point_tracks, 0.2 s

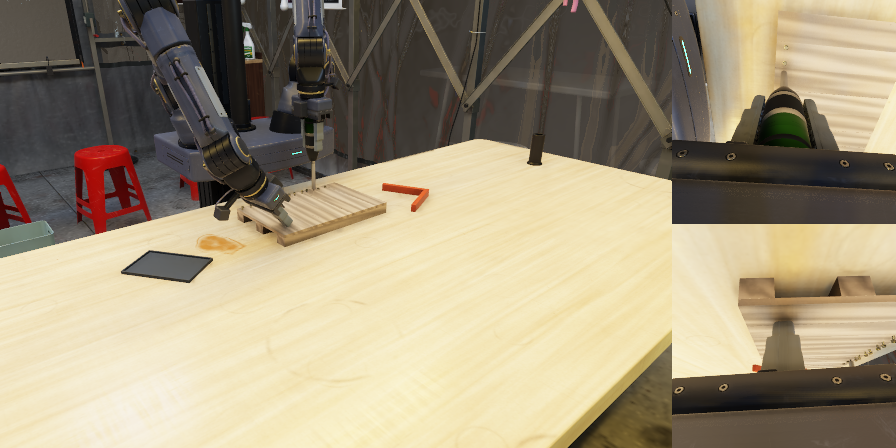R -112 -8 1113, 44 55 71, -71 -27 65, 0. L -60 -205 1289, 1 91 41, 64 31 -70, 38. Base. Camera 477, 0 -92 -40
0: (254.9, 186.9, 1.028)
1: (287.7, 220.5, 1.107)
2: (281.8, 218.0, 1.120)
10: (310.3, 95.9, 1.240)
11: (318.4, 145.6, 1.269)
12: (304.8, 141.2, 1.309)
base: (0.000, 0.000, 0.000)

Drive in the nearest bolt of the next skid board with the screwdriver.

0: (255.3, 187.9, 1.029)
1: (287.8, 221.6, 1.108)
2: (281.9, 219.1, 1.121)
10: (310.5, 97.6, 1.243)
11: (317.3, 146.8, 1.275)
12: (306.1, 143.1, 1.308)
